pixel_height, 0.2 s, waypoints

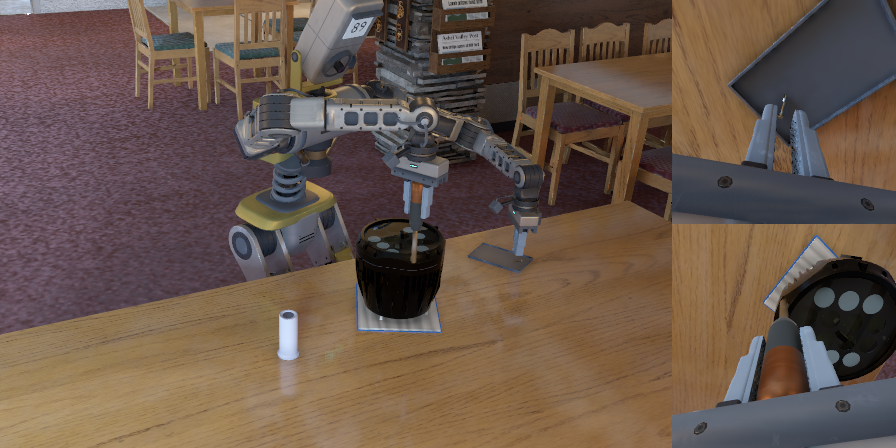R 187 688 1498, 1 100 0, -79 1 61, 31. L 505 949 1828, 0 100 0, -6 0 100, 14. Base. Camera 991, 1 44 90, 100 -2 0

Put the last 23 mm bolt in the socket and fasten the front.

R416211298501500500469 L517248041500500500500 B500500500
